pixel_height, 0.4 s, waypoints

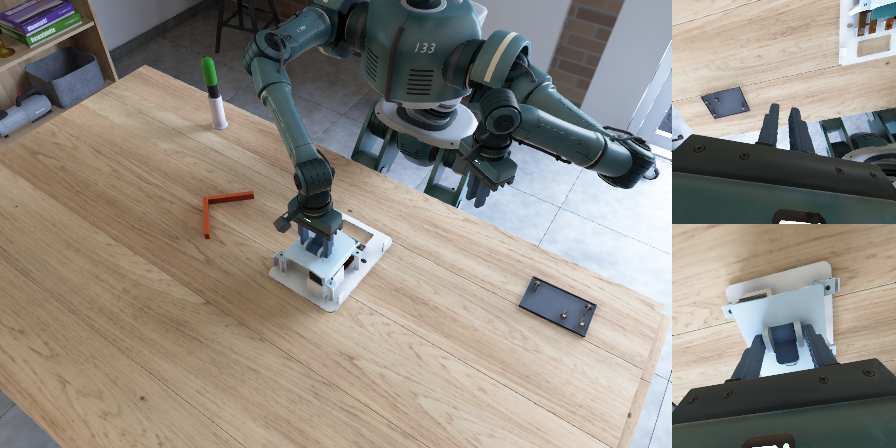R -43 920 755, 0 100 1, -82 -1 58, 53. L 279 762 749, 0 100 0, -50 0 87, 15. Base. Camera 1027, 0 75 66, 100 0 0

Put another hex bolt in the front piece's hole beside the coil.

R315242115500500500500 L475197265500500500500 B500500500
